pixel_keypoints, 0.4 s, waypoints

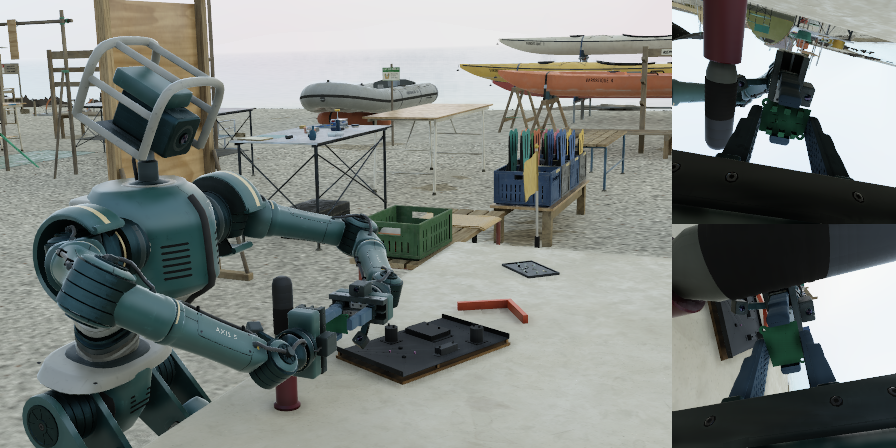R -3 175 1481, 45 -19 87, -3 -98 -20, 33. L 3 171 1494, -45 19 -87, 89 7 -45, 45. Base. Camera 1379, -3 -98 -20

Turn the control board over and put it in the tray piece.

R464680500497676501497620499 L529616500516647501486640499 B500500500
